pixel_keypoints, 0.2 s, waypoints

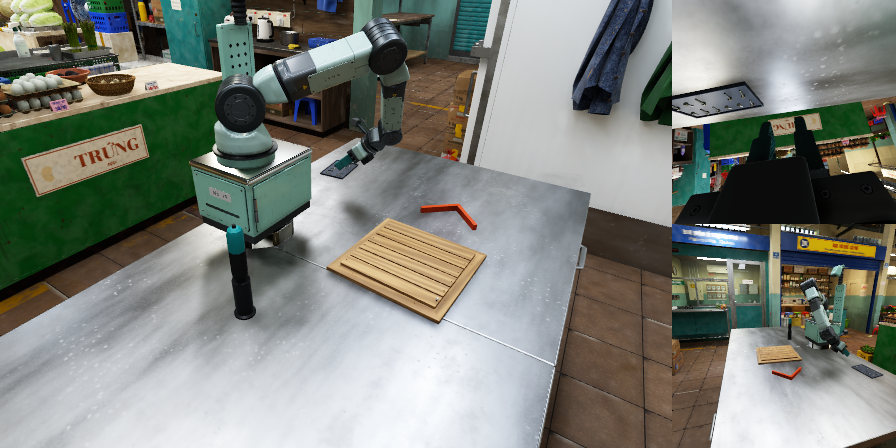R 21 -212 1400, -67 38 64, -46 46 -76, 25. Camera 649, 2 -85 -53

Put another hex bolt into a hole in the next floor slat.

R525383533504402530498407531
